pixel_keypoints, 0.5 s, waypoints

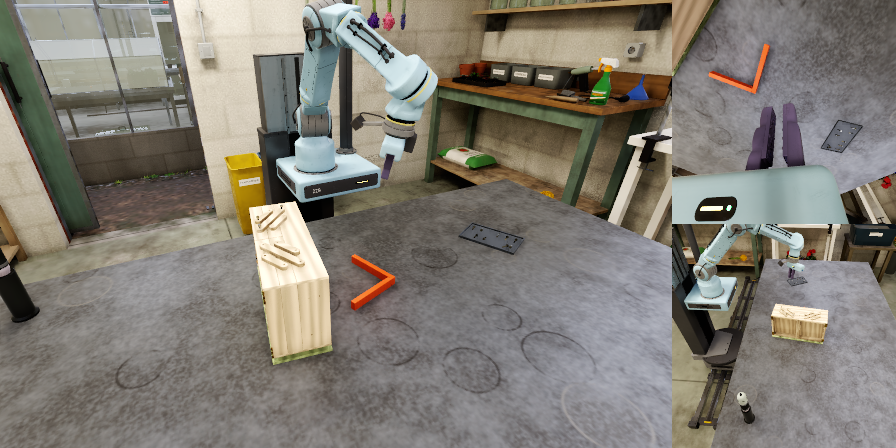R 115 -121 812, -18 83 53, 23 -49 84, 10. Base. Camera 521, -2 -88 -48

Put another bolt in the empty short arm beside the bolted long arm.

R634358603608427570602421568
